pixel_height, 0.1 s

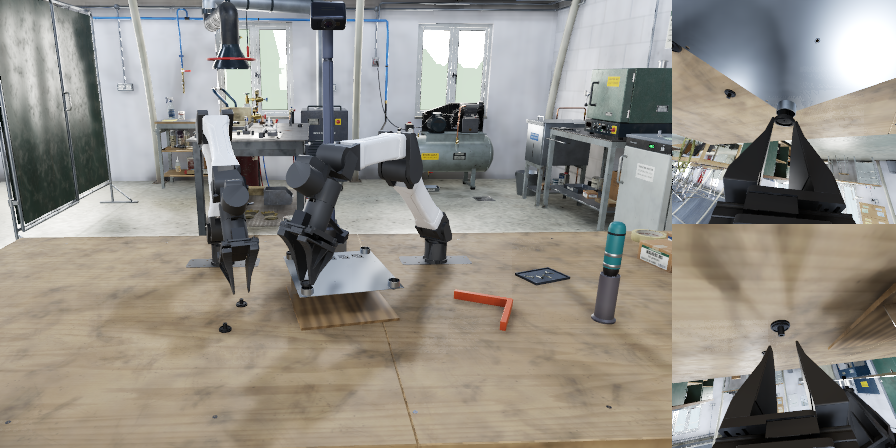R -216 462 1102, 21 79 -58, 94 0 33, 30. L -56 388 982, -34 86 -39, 78 2 -63, 26. Camera 502, 0 27 96, 100 0 0

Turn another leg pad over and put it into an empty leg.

R240291029500499501497 L307276114500500500498
